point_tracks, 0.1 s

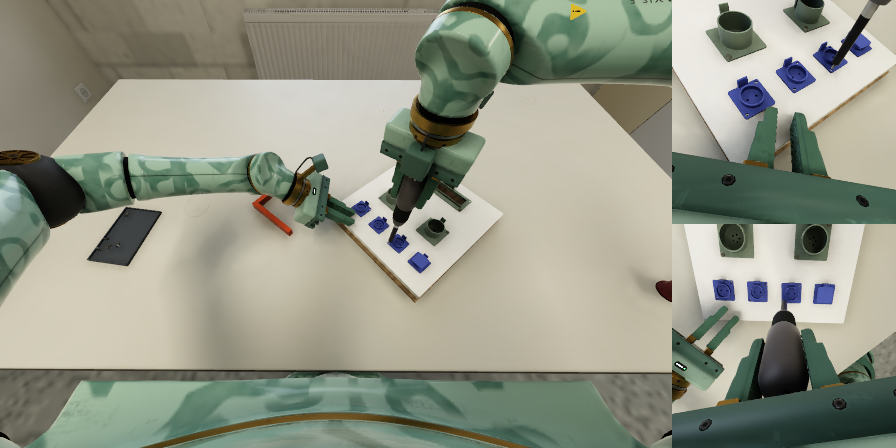R 119 -49 392, 0 53 85, 82 49 -30, 34. L 29 -17 558, 81 37 45, -10 85 -52, 15. Base. Head 0 58. Camera 512, 0 -53 -85
0: (434.5, 129.2, 0.291)
1: (393.7, 185.4, 0.401)
2: (424.2, 200.7, 0.384)
10: (301.9, 193.2, 0.504)
11: (347.0, 222.0, 0.549)
12: (348.0, 209.4, 0.567)
base: (0.000, 0.000, 0.000)
head: (0.000, 1.013)

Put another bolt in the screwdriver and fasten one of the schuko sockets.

0: (433.5, 128.6, 0.291)
1: (402.3, 189.6, 0.396)
2: (413.6, 195.2, 0.390)
10: (302.1, 194.2, 0.506)
11: (346.8, 223.1, 0.551)
12: (347.8, 210.5, 0.570)
